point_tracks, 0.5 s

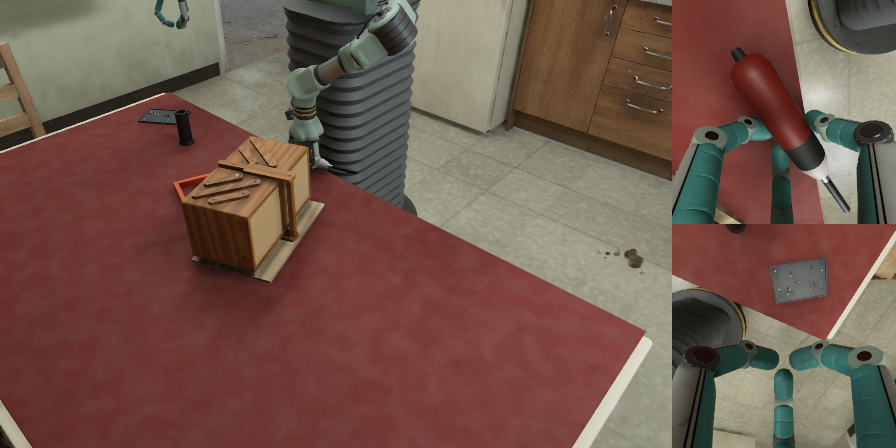R -492 -608 1689, -10 80 59, -68 -49 55, 12, tips 0 -14 132, 12 7 132, -12 7 133. L -81 -176 1570, 1 79 61, 44 -55 71, 28, tips 0 30 146, 13 -12 143, -13 -12 142. Base. Camera 835, -1 -79 -61
0: (172.7, -14.9, 1.619)
1: (178.5, 27.7, 1.680)
2: (173.2, 24.7, 1.698)
3: (0.000, -0.014, 0.132)
4: (0.012, 0.007, 0.132)
5: (-0.012, 0.007, 0.133)
10: (304.9, 124.2, 1.497)
11: (310.6, 158.0, 1.587)
12: (302.7, 165.9, 1.553)
13: (0.000, 0.030, 0.146)
14: (0.013, -0.012, 0.143)
15: (-0.013, -0.012, 0.142)
base: (0.000, 0.000, 0.000)

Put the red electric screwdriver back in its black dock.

0: (172.8, -15.0, 1.619)
1: (178.6, 27.6, 1.681)
2: (173.2, 24.6, 1.698)
5: (-0.012, 0.008, 0.133)
10: (304.9, 123.9, 1.497)
11: (309.1, 159.0, 1.581)
12: (304.0, 164.1, 1.559)
13: (0.000, 0.003, 0.134)
14: (0.003, 0.005, 0.135)
15: (-0.003, 0.005, 0.135)
